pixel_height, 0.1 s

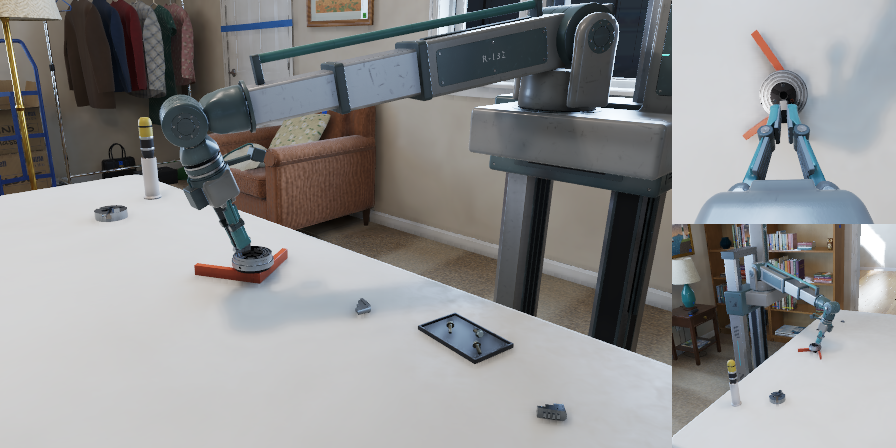R -171 324 914, 29 93 23, 62 0 -78, 7. Base. Camera 405, 0 31 95, 100 0 0

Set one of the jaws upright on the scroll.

R239239077499500501494
